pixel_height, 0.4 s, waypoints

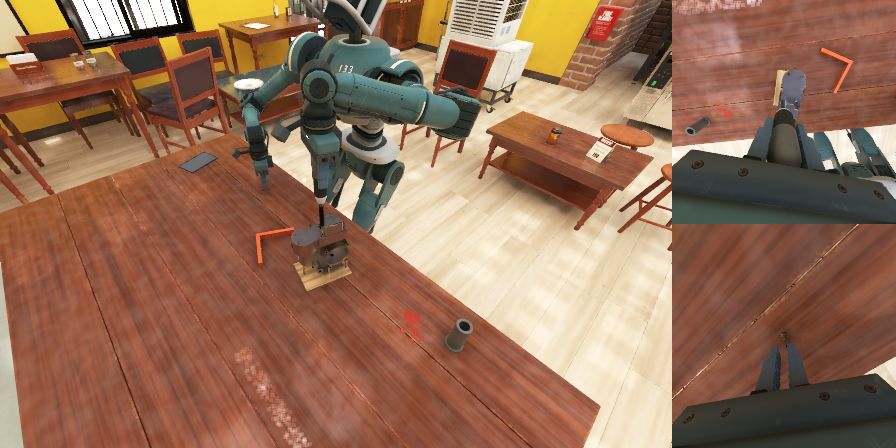R -281 726 979, 1 100 -1, -24 1 97, 11. L -35 402 560, -2 100 -1, -37 0 93, 30. Base. Camera 766, 0 70 72, 100 -1 0

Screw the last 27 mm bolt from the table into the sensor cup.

R265188009502500500500 L319177364500500500470 B500500500
